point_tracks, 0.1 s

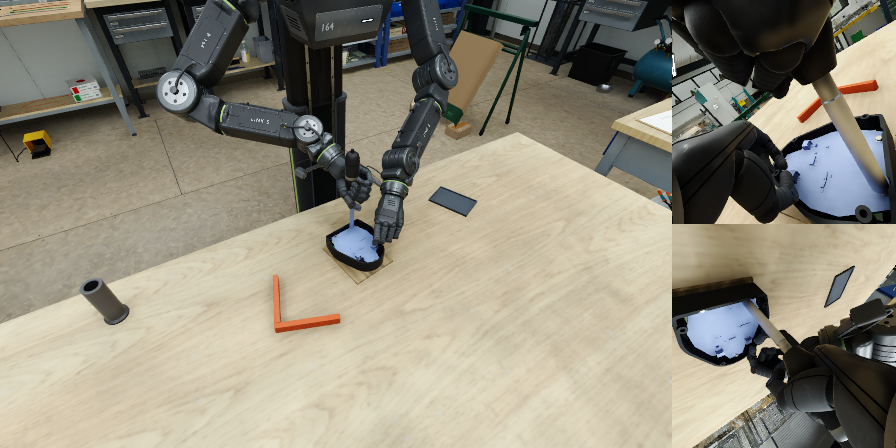R 52 -38 712, 21 82 -53, 84 12 53, 0, tips 32 53 86, 17 30 59, 5 29 59, -7 25 56, -19 28 52. L 92 45 774, -20 88 44, 16 -41 90, 0, tips 15 -32 90, 15 -48 92, 6 -37 62, -8 -34 55, -18 -33 50. Base. Camera 617, -1 -72 -70
0: (346.1, 164.9, 0.775)
1: (355.3, 204.8, 0.707)
2: (362.7, 206.2, 0.718)
3: (0.032, 0.053, 0.086)
4: (0.017, 0.030, 0.059)
5: (0.005, 0.029, 0.059)
6: (-0.007, 0.025, 0.056)
7: (-0.019, 0.028, 0.052)
10: (387.7, 195.2, 0.722)
11: (374.4, 240.1, 0.783)
12: (373.9, 244.1, 0.765)
13: (0.015, -0.032, 0.090)
14: (0.015, -0.048, 0.092)
15: (0.006, -0.037, 0.062)
16: (-0.008, -0.034, 0.055)
17: (-0.018, -0.033, 0.050)
base: (0.000, 0.000, 0.000)

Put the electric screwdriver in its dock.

0: (346.2, 164.9, 0.774)
1: (355.3, 204.9, 0.706)
2: (362.8, 206.2, 0.716)
3: (0.028, 0.063, 0.080)
4: (0.017, 0.037, 0.047)
5: (0.005, 0.035, 0.045)
6: (-0.007, 0.034, 0.039)
7: (-0.017, 0.033, 0.037)
10: (387.5, 197.6, 0.727)
11: (374.3, 242.0, 0.789)
12: (373.8, 246.4, 0.769)
13: (0.015, -0.028, 0.092)
17: (-0.018, -0.033, 0.049)
